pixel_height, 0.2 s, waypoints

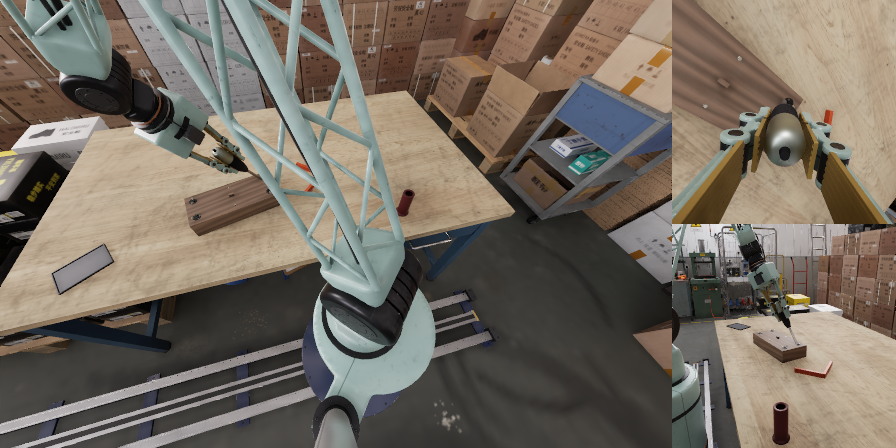R -326 469 566, 23 87 42, 44 -48 75, 35. Base. Camera 668, 0 82 57, 100 0 0

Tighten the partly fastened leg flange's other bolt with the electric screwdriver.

R232160199500501500488 B500500500
